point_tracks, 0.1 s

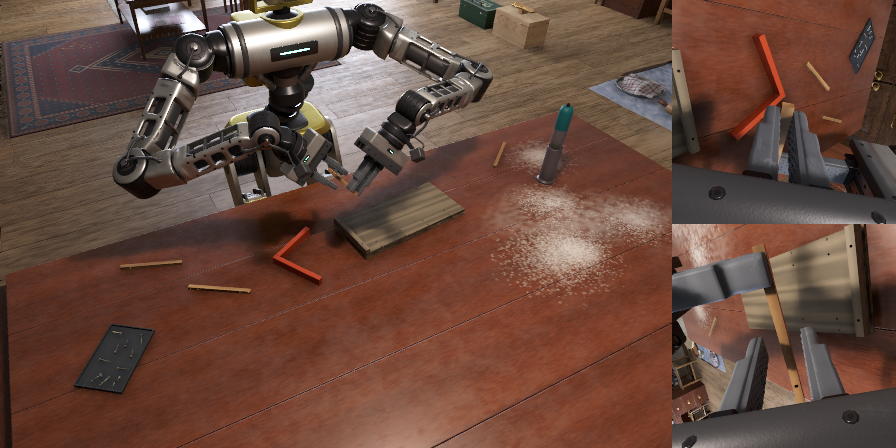R 2 -104 1192, 69 40 60, -59 80 15, 28. L 42 -79 1155, -58 80 14, -69 -40 -60, 9. Base. Camera 880, -1 -76 -65
0: (296.6, 150.7, 1.121)
1: (342.5, 167.7, 1.189)
2: (329.8, 185.2, 1.196)
10: (387.6, 141.4, 1.138)
11: (350.0, 183.8, 1.146)
12: (358.9, 189.7, 1.163)
base: (0.000, 0.000, 0.000)

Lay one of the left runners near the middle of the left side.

0: (298.2, 151.3, 1.122)
1: (343.9, 168.4, 1.190)
2: (331.1, 185.9, 1.197)
10: (387.6, 141.4, 1.138)
11: (351.3, 184.7, 1.149)
12: (357.6, 188.8, 1.161)
